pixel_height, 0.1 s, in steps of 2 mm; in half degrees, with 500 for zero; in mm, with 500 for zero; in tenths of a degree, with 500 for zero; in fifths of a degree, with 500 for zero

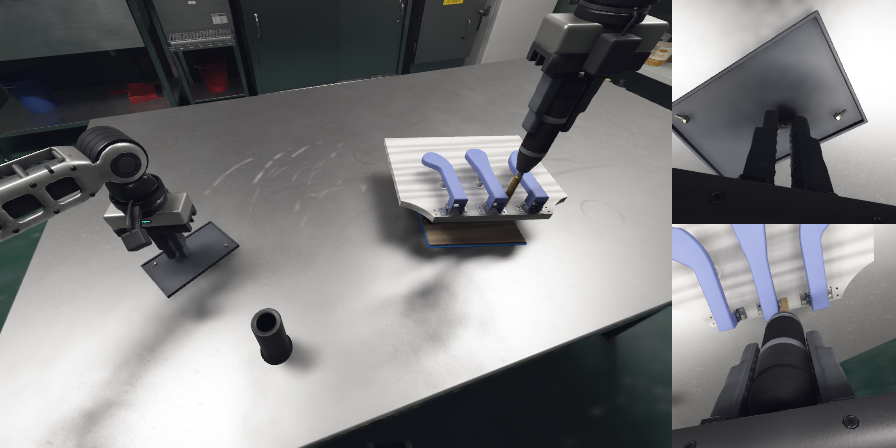R 293 214 382, 1 100 -1, 100 -1 4, 37. L -288 438 329, 0 100 2, -100 0 -9, 12. Base. Head -4 48. Camera 1223, 0 74 67, 100 0 0

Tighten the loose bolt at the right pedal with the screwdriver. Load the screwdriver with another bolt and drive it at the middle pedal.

R548119505501500500490 L176245395500508500500 B500500500 E499500
